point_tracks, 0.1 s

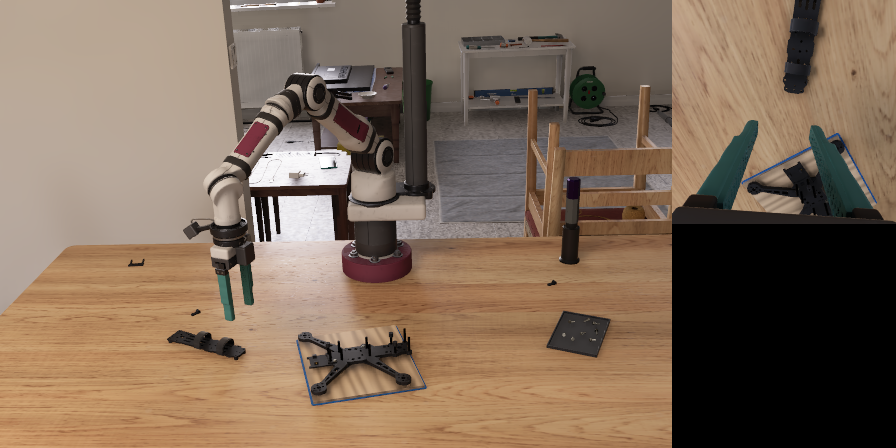R -185 158 1482, 7 92 38, 45 -37 81, 55. Camera 830, -6 -92 -38
0: (230.7, 248.3, 1.437)
1: (227.3, 314.3, 1.452)
2: (249.0, 296.6, 1.513)

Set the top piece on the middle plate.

0: (212.2, 247.9, 1.467)
1: (208.3, 312.4, 1.483)
2: (231.1, 295.1, 1.543)
